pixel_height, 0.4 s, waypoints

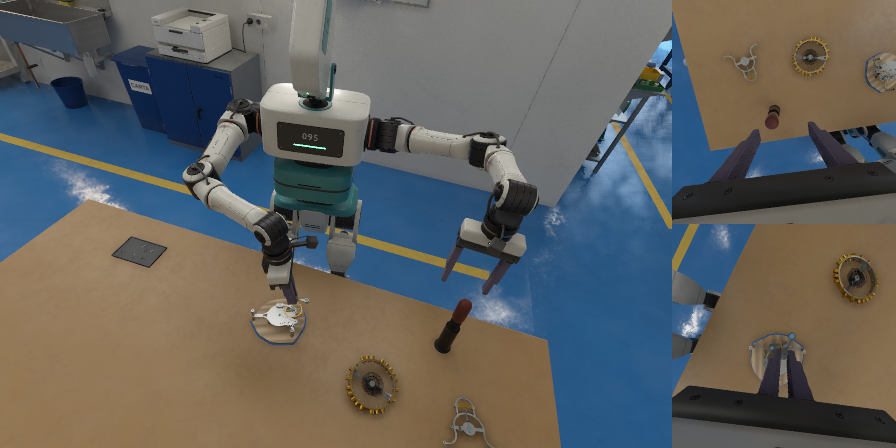R -60 813 570, 17 99 -1, 0 -1 -100, 12. L 362 662 529, -6 100 -2, -95 -5 31, 88. Base. Camera 954, 5 68 73, 100 -7 0

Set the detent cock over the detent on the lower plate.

R280309100497456518496 L473288279501502493500
